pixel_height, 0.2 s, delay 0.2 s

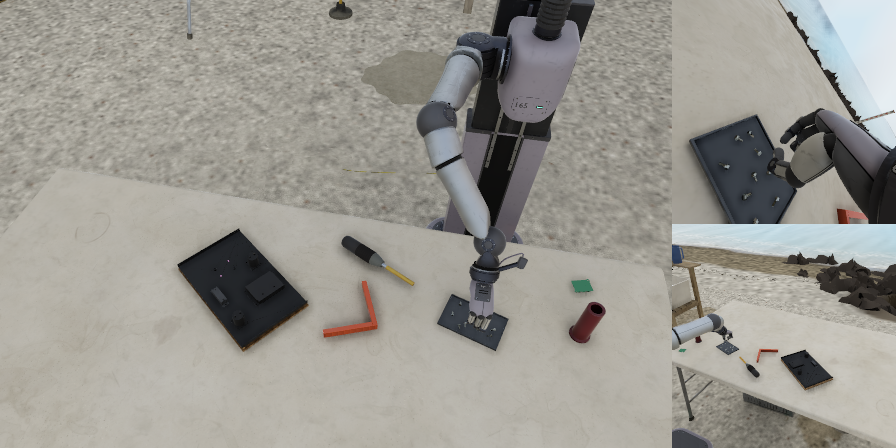R 323 1079 628, 0 100 0, -19 0 -98, 2, tips 14 28 91, 15 50 92, 5 36 63, -8 34 56. Base. Camera 1125, -1 76 65, 100 1 0

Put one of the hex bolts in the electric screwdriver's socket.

R478325024500491500499t500500500i500500501m500500499r500500500 B500500500
